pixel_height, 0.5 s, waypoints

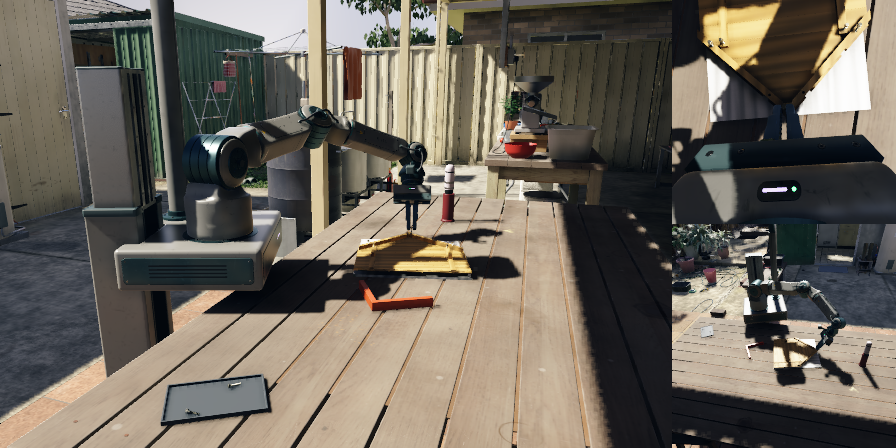R 220 398 1490, -6 86 -50, -99 0 12, 6. Base. Camera 451, 0 25 97, 100 1 0

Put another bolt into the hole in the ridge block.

R411226047500500500515 B500500500
